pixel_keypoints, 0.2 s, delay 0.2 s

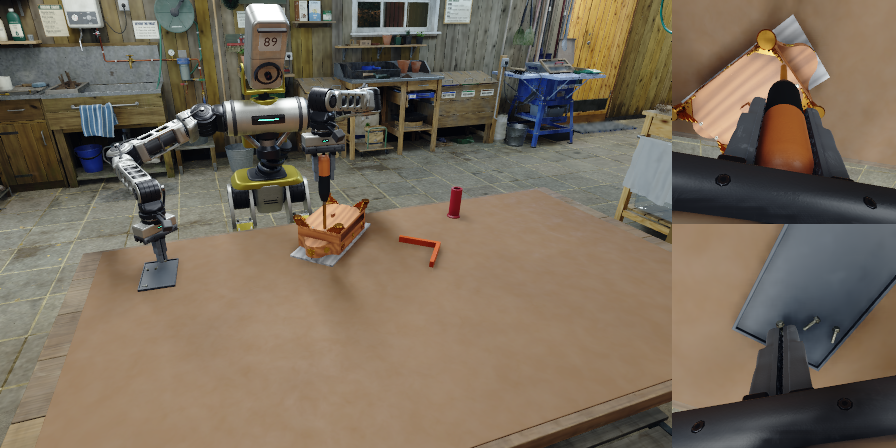R -512 98 1222, 0 90 44, -51 38 -77, 2. L -34 -136 1175, 1 90 43, -96 13 -25, 33. Base. Camera 1407, 0 -90 -44

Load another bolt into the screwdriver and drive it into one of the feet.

R318493500328547497324550503 L486368503484431506490431499 B500500500
